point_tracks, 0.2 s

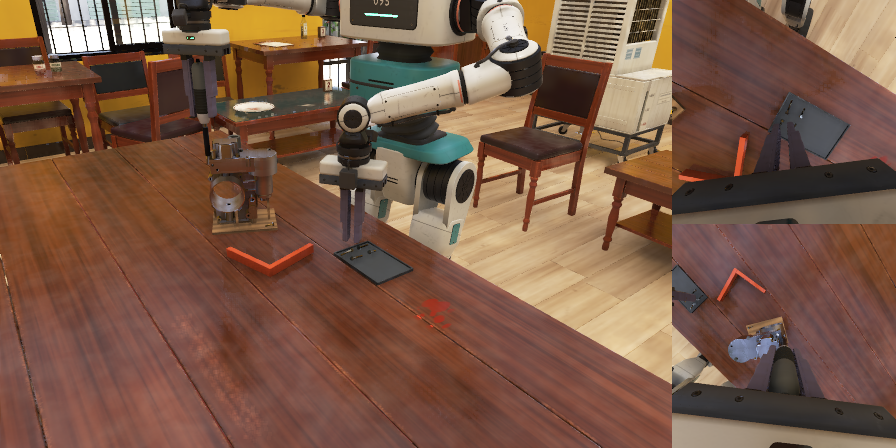R -288 -247 1123, -1 90 43, -98 -10 19, 30. L 34 23 1094, 0 89 45, 95 14 -27, 13. Base. Camera 553, 1 -90 -44
0: (196.6, 51.9, 1.071)
1: (213.2, 110.3, 1.118)
2: (191.7, 108.9, 1.128)
10: (352.1, 181.3, 1.040)
11: (358.6, 235.1, 1.089)
12: (343.6, 232.9, 1.098)
base: (0.000, 0.000, 0.000)

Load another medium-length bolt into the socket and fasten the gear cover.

0: (196.7, 54.5, 1.073)
1: (207.1, 112.1, 1.123)
2: (198.6, 111.6, 1.127)
10: (354.1, 180.8, 1.039)
11: (361.6, 233.3, 1.094)
12: (346.0, 233.2, 1.095)
